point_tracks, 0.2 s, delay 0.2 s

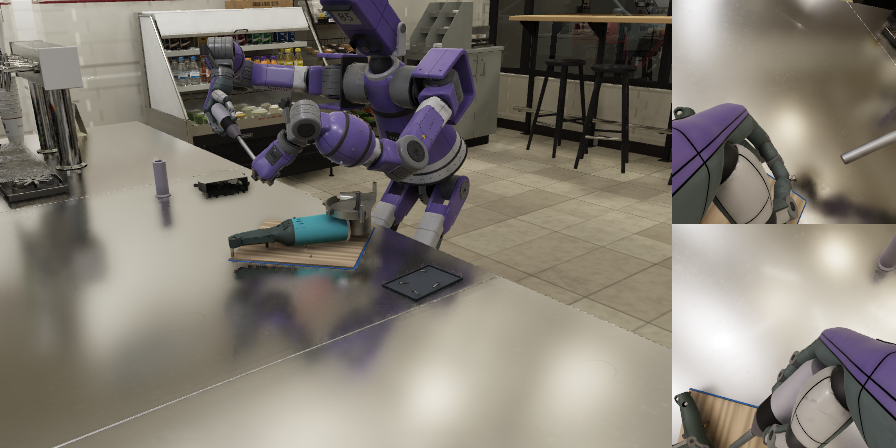R -288 -267 1655, 52 73 -44, -61 68 41, 29, tips 15 23 125, 24 67 126, 6 68 125, -10 43 55. L -166 -123 1556, -2 33 94, 81 -55 21, 0, tips 18 -39 106, 19 -51 108, 7 -45 63, -10 -43 56. Base. Camera 572, -2 -94 -34
0: (207.6, 93.8, 1.707)
1: (232.0, 115.9, 1.645)
2: (222.0, 129.6, 1.665)
3: (0.015, 0.023, 0.125)
4: (0.024, 0.067, 0.126)
5: (0.006, 0.068, 0.125)
6: (-0.010, 0.043, 0.055)
10: (264.8, 153.2, 1.443)
11: (272.0, 172.0, 1.558)
12: (265.4, 176.2, 1.554)
13: (0.018, -0.039, 0.106)
14: (0.019, -0.051, 0.108)
15: (0.007, -0.045, 0.063)
16: (-0.010, -0.043, 0.056)
base: (0.000, 0.000, 0.000)

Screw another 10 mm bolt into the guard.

0: (208.9, 95.4, 1.704)
1: (231.7, 119.7, 1.645)
2: (224.8, 129.2, 1.659)
3: (0.018, 0.053, 0.115)
4: (0.022, 0.050, 0.120)
5: (0.006, 0.055, 0.120)
10: (257.8, 153.0, 1.460)
11: (266.3, 169.6, 1.577)
12: (259.5, 173.9, 1.574)
13: (0.019, -0.050, 0.099)
14: (0.022, -0.039, 0.099)
16: (-0.010, -0.042, 0.056)
